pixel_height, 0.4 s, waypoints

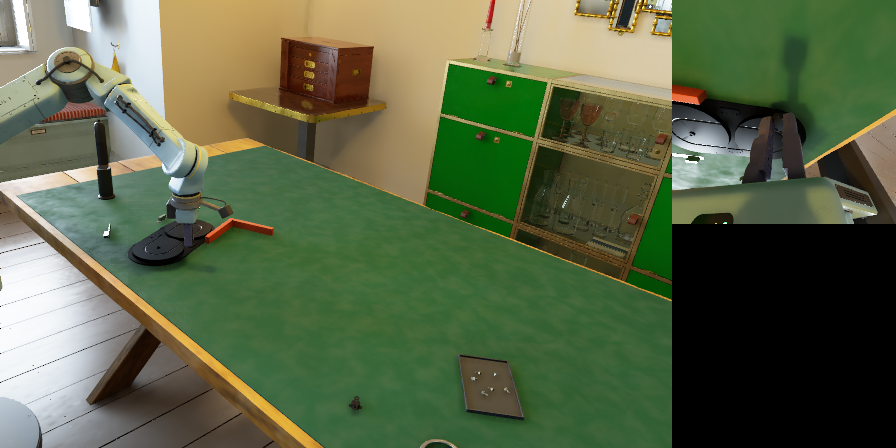R -298 576 1106, 0 100 1, 8 0 -100, 11. Base. Camera 640, 3 42 91, 100 -8 0

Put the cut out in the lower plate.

R189229062499534500489
